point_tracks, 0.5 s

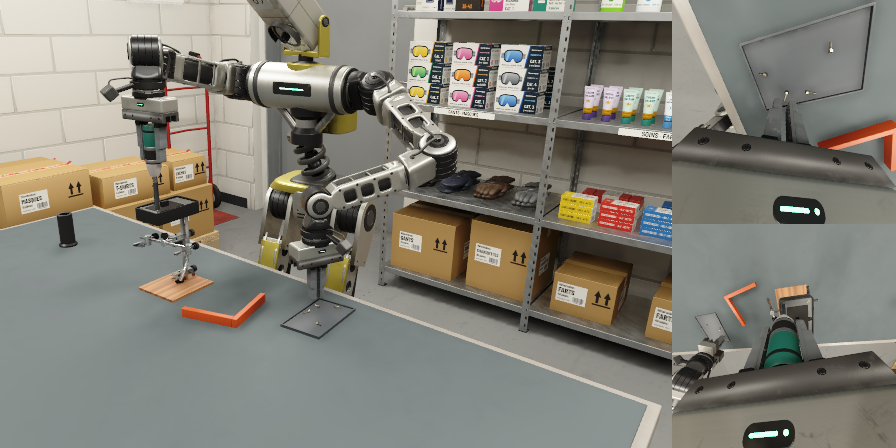R -381 -143 1200, -3 95 32, -88 -18 44, 34. L -44 151 1269, -2 95 33, -85 15 -50, 7. Base. Camera 595, 2 -94 -33
0: (148.0, 95.7, 1.161)
1: (162.0, 155.9, 1.188)
2: (142.8, 152.7, 1.212)
10: (315.6, 240.8, 1.229)
11: (309.7, 293.1, 1.262)
12: (320.6, 290.4, 1.275)
base: (0.000, 0.000, 0.000)

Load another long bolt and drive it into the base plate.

0: (148.4, 96.5, 1.160)
1: (156.2, 155.7, 1.194)
2: (149.1, 154.5, 1.203)
10: (315.6, 240.6, 1.229)
11: (309.5, 293.0, 1.261)
12: (320.8, 290.2, 1.276)
